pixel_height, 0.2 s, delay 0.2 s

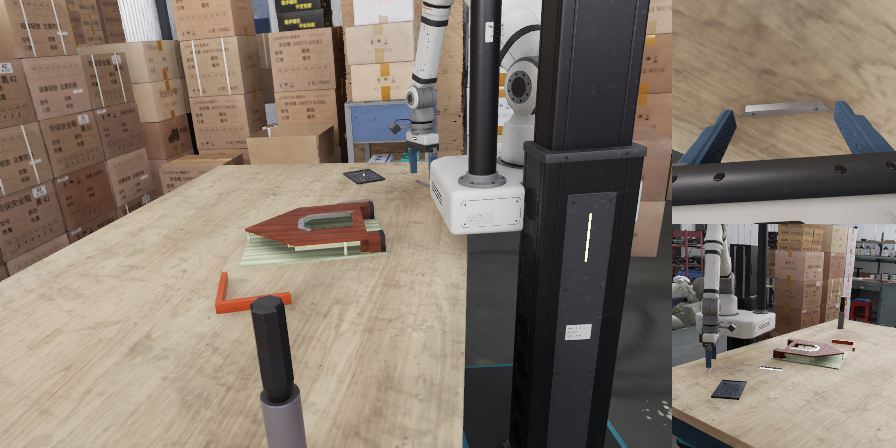R 232 387 1447, 0 100 -1, -38 0 93, 96. Base. Camera 427, -3 34 94, 100 8 0

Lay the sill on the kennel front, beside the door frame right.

R420179018500500500500 B500500500
